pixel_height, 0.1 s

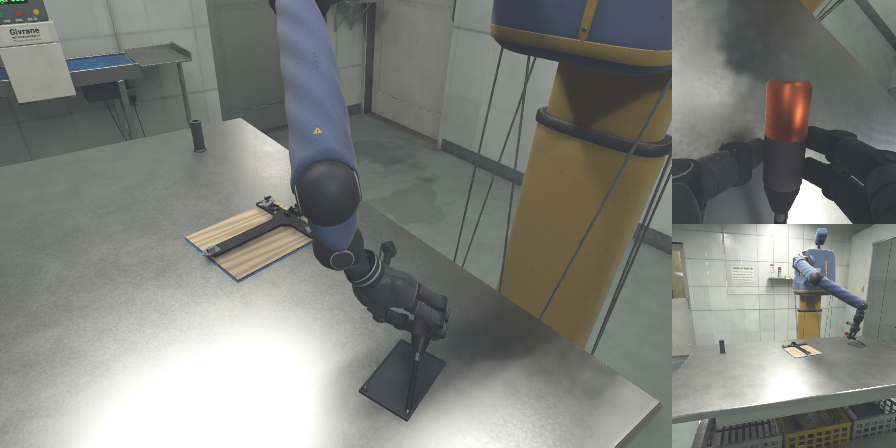R 158 595 589, 58 80 16, 76 -46 -46, 27, tips 0 -25 176, 15 24 178, -15 24 177. Base. Camera 669, 0 54 84, 100 0 0

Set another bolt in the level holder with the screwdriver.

R420323075495508484485t500520493i500484494m500484494 B500500500
